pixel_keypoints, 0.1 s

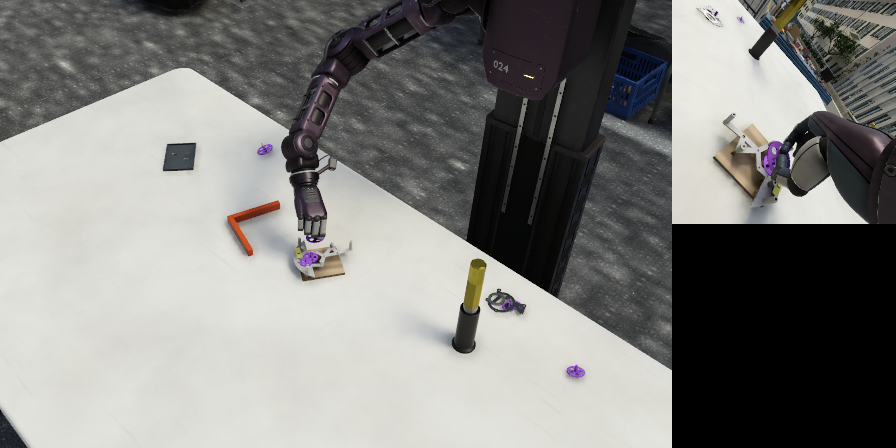R -47 29 1621, -7 86 51, 34 50 -80, 0, tips 15 32 90, 16 46 92, 6 36 59, -9 34 52, -18 34 48. Base. Camera 1164, 1 -75 -66

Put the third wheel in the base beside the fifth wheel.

R482456507478523506479531506t500502499i500499499m500500500r500500500l500500500 B500500500
